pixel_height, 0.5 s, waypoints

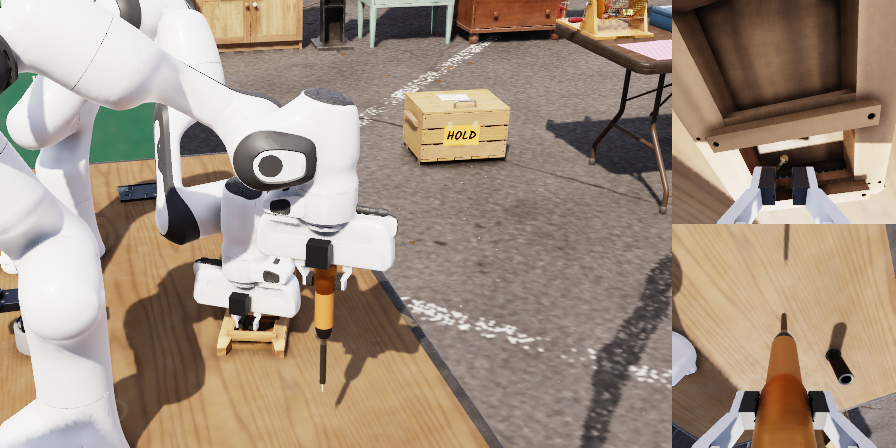R -2 644 1154, 0 100 1, 97 0 -24, 34. L -148 902 1443, 0 100 0, 97 0 -25, 11. Camera 940, 1 43 90, 100 -2 0

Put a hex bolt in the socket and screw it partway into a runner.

R324277297500500500466 L247331016500502500500
